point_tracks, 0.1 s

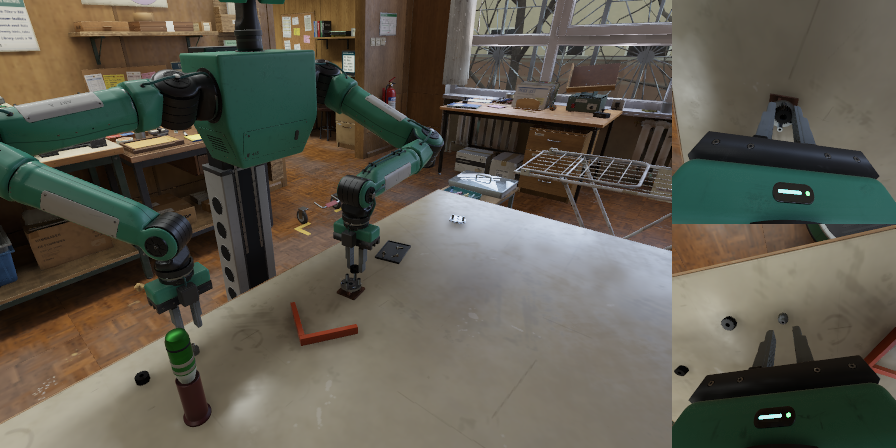R -304 209 769, 2 90 44, 69 -33 65, 26. L 53 108 978, 2 89 45, 82 24 -52, 25. Base. Camera 602, -2 -89 -45
0: (176.0, 275.4, 0.716)
1: (177.4, 329.7, 0.754)
2: (198.3, 318.4, 0.784)
10: (355.3, 223.5, 0.924)
11: (362.5, 266.7, 0.967)
12: (348.1, 261.7, 0.990)
base: (0.000, 0.000, 0.000)

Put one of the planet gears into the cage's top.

0: (176.0, 275.5, 0.716)
1: (177.4, 329.7, 0.754)
2: (198.4, 318.5, 0.783)
10: (355.7, 225.0, 0.925)
11: (358.9, 266.8, 0.974)
12: (352.4, 264.5, 0.984)
